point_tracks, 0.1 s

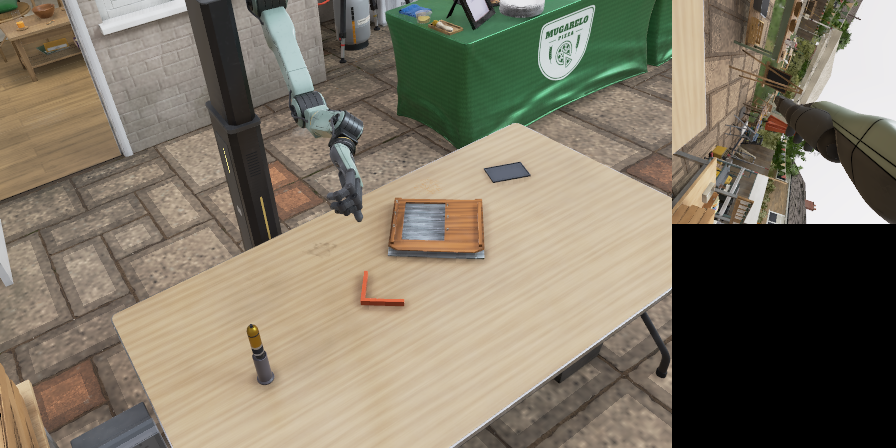R -34 -43 1412, -66 69 -31, 66 33 -67, 0, tips 79 115 96, 30 97 126, 6 101 133, -17 94 126. Base. Camera 1331, -10 -77 -63
0: (353.2, 171.9, 1.449)
1: (318.0, 203.8, 1.419)
2: (323.4, 206.4, 1.405)
3: (0.079, 0.115, 0.096)
4: (0.030, 0.097, 0.126)
5: (0.006, 0.101, 0.133)
6: (-0.017, 0.094, 0.126)
base: (0.000, 0.000, 0.000)

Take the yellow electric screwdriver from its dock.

0: (353.8, 171.7, 1.450)
1: (318.5, 203.5, 1.419)
2: (324.0, 206.2, 1.406)
3: (0.080, 0.114, 0.095)
base: (-0.051, 0.000, 0.000)
